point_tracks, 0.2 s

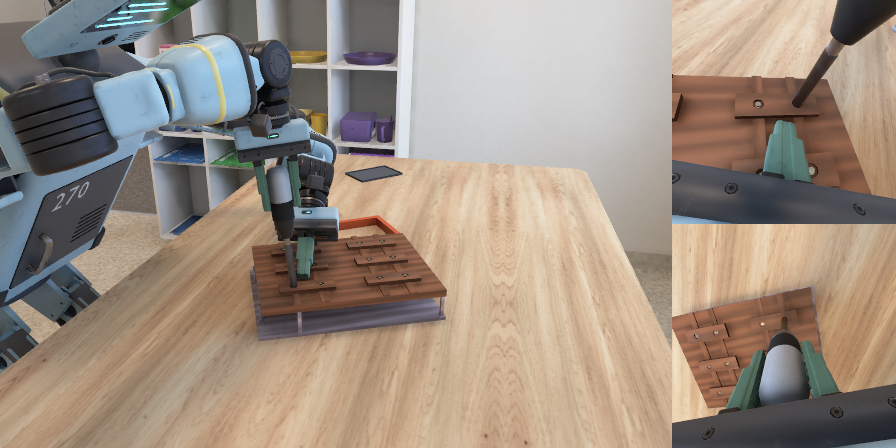R -87 -37 913, 12 94 31, -97 17 -16, 37. L -57 81 1003, -5 84 -54, -100 -1 8, 0. Base. Camera 1286, -1 -93 -38
0: (268.7, 124.1, 0.876)
1: (297.7, 196.6, 0.917)
2: (262.5, 202.5, 0.908)
10: (307.6, 212.6, 1.068)
11: (296.8, 269.6, 1.003)
12: (308.2, 269.8, 1.002)
base: (0.000, 0.000, 0.000)

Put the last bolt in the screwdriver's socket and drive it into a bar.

0: (269.9, 124.8, 0.874)
1: (295.1, 197.6, 0.918)
2: (266.5, 202.3, 0.910)
10: (307.7, 224.6, 1.075)
11: (296.5, 283.7, 1.017)
12: (307.8, 284.1, 1.015)
